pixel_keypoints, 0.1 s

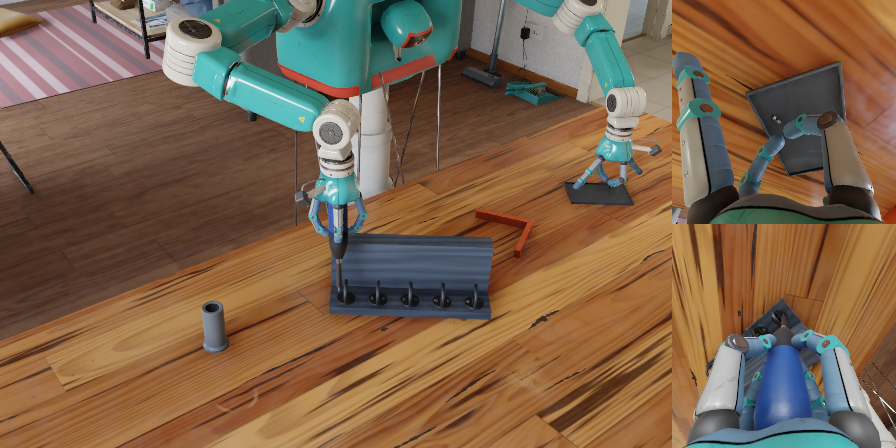R 3 12 1398, 1 84 54, -3 -54 84, 28, tips 0 -20 123, 20 0 122, 0 21 123, -22 0 122. L 665 -101 1862, 0 84 55, 39 50 -77, 5, tips 0 9 111, 95 0 110, 0 -9 111, -96 0 109. Base. Camera 1702, 0 -84 -54

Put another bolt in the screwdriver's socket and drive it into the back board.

R500423501501516505500501496t501532478i459499465m502458465r540499469 L778372500773442499764433502t500500500i502500499m500500500r500500500 B500500500
